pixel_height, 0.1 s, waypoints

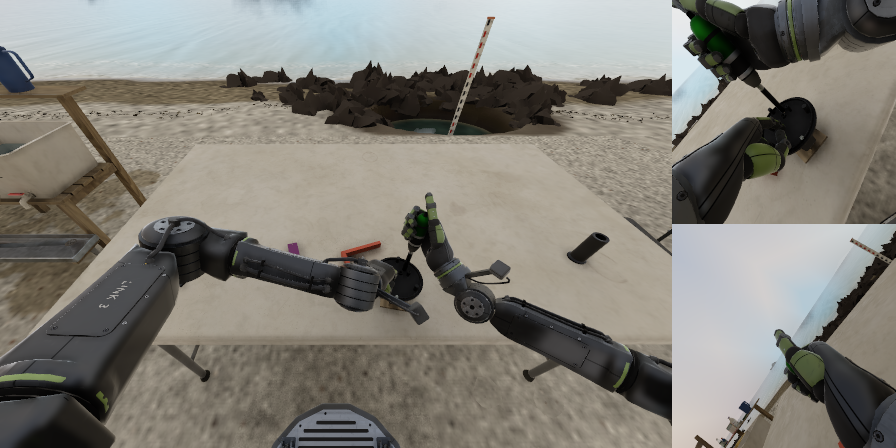R 134 362 377, -92 -23 33, 37 -15 92, 0, tips 66 95 79, 22 47 83, 5 38 74, -12 37 73, -28 43 74. L 103 531 285, 3 100 2, -50 3 -87, 0, tips 33 -78 95, 29 -110 121, 5 -40 64, -9 -38 59, -22 -37 55. Base. Head 0 45. Camera 592, 0 71 71, 100 0 0

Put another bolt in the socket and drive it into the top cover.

R396219226500500500500t497501500i500500499m500501497r500501497l500500499 L376296054497500503500t500500499i499510503m500500500r500500501l500499501 B500500500 E501500
